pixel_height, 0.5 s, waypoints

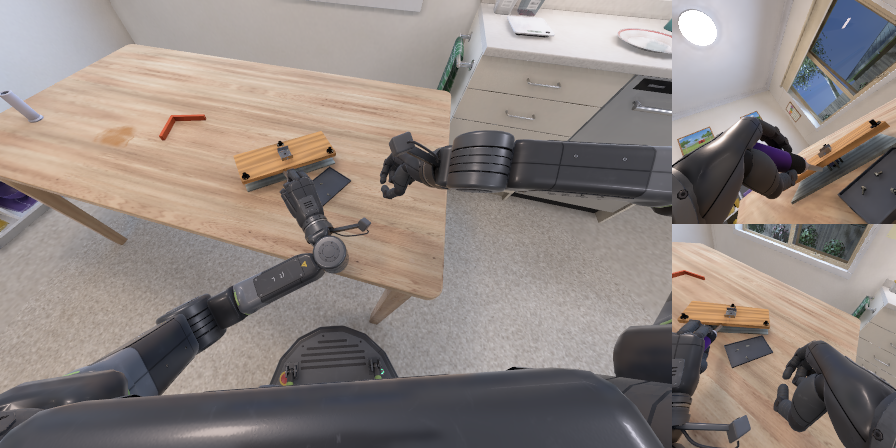R 104 384 336, -38 93 2, 3 -2 100, 1, tips 17 35 106, 18 59 107, 7 43 74, -10 40 66, -21 39 60. L -101 445 397, -43 51 75, 22 86 -46, 23, tips 15 -25 124, 23 -63 125, 6 -63 125, -10 -43 56, -22 -42 51. Base. Head -3 53. Camera 556, 0 85 53, 100 0 0

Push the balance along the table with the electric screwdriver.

R381187172500500500500t500500500i500500500m500500500r500500500l500500500 L293181111501500500485t502476492i499510497m499510496r500500500l500500500 B500500500
